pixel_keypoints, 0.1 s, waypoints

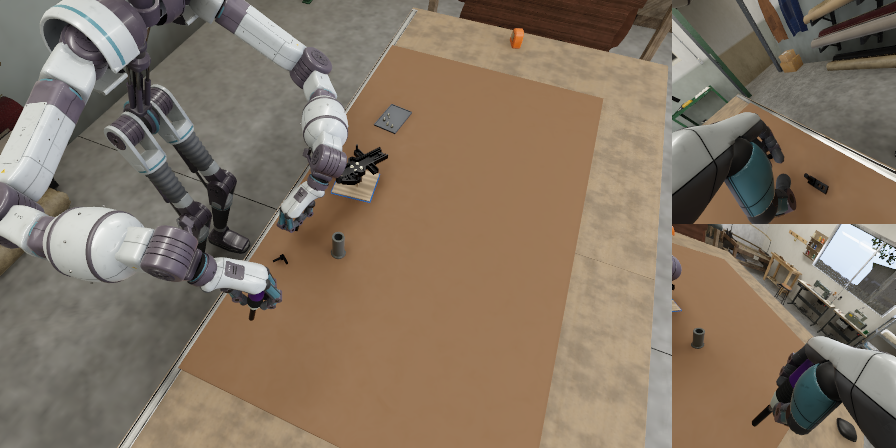R -184 167 1046, 1 59 81, 100 -1 0, 25, tips 22 37 152, 33 82 154, 9 83 153. L -123 1 1497, 0 59 81, 74 -54 40, 10, tips 24 -37 133, 26 -79 135, 9 -55 93. Base. Camera 2033, 0 -59 -80

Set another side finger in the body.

R408568499410610499424610498t502522493i498490497m499487495 L458463501463496500458502502t500500500i500500500m500500499 B500500500
